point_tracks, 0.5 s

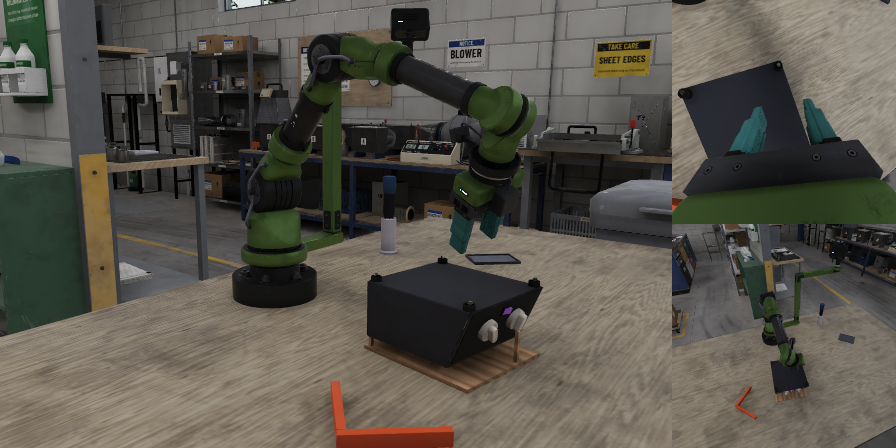R 214 17 914, -4 73 68, 83 -35 43, 54. Camera 378, 0 -98 -20
0: (489.8, 172.9, 0.833)
1: (455.3, 242.9, 0.898)
2: (490.1, 225.8, 0.930)

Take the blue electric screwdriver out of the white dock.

0: (492.4, 162.0, 0.899)
1: (460.2, 230.4, 0.957)
2: (479.2, 208.2, 1.005)
